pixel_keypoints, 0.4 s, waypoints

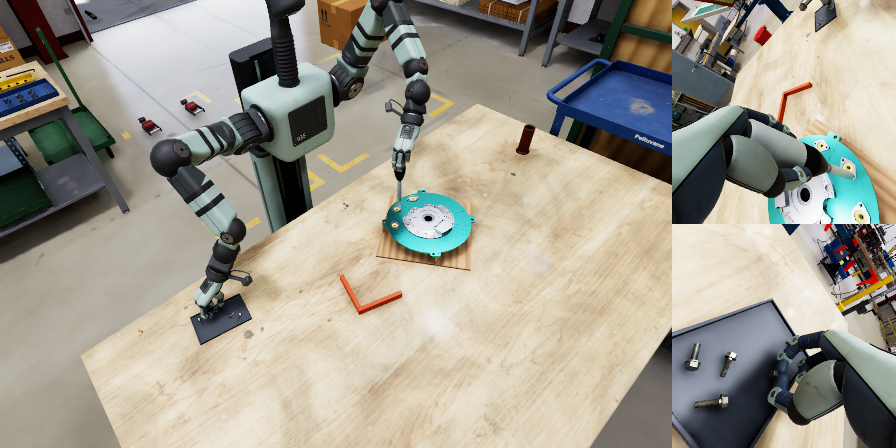R -340 245 1163, 7 69 72, -76 50 -42, 0, tips 14 35 89, 20 44 90, 6 38 54, -9 36 48. L 189 -177 1219, 7 71 70, 39 -67 63, 27, tips 13 -19 104, 21 -59 105, 5 -58 106, -9 -36 47. Base. Camera 983, -7 -69 -72

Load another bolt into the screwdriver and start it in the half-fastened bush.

R367584470386616475380623475t503501500i497498499m500499502r500499502 L563345482563396479560405486t503470489i498516495m500515494r500500500 B500500500
